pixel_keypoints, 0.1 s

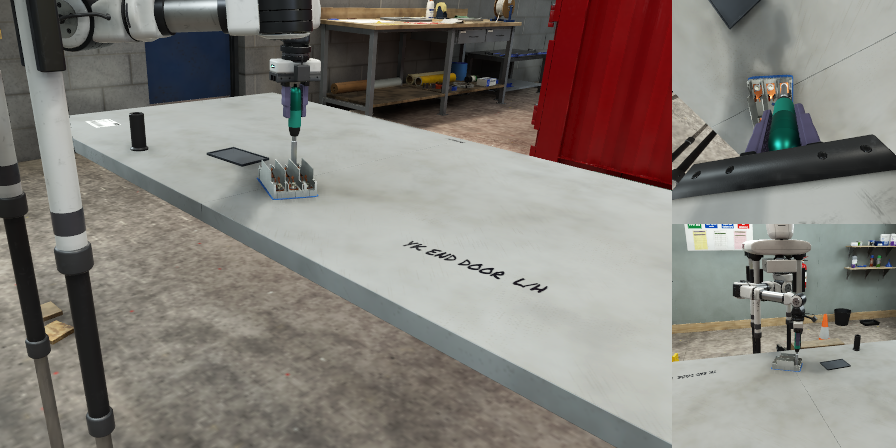R -98 -266 1385, -4 93 37, 87 -15 47, 30. Base. Camera 1210, 4 -92 -38

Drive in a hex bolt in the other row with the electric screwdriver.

R461232484455313490463312480 B500500500
